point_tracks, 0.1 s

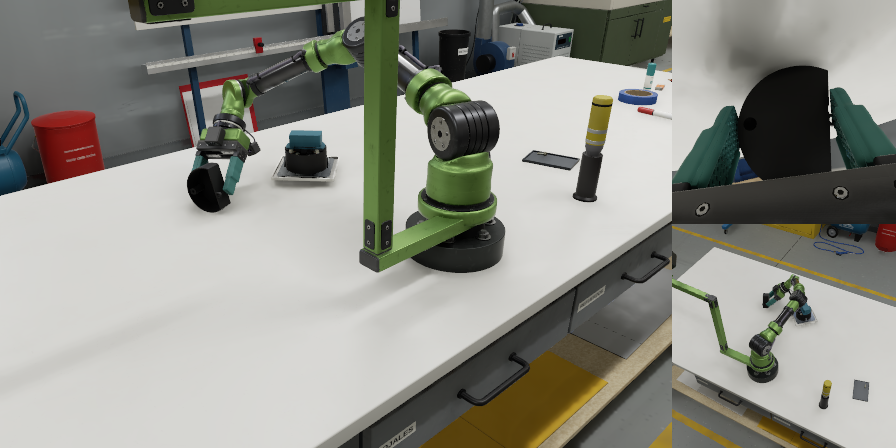R -253 -76 1219, -19 93 -31, 92 6 -38, 71. Camera 1269, -2 -90 -44
0: (225.4, 133.6, 1.256)
1: (192.4, 184.8, 1.236)
2: (230.2, 186.4, 1.201)

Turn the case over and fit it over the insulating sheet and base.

0: (225.4, 133.6, 1.256)
1: (194.5, 185.0, 1.234)
2: (228.1, 186.5, 1.204)
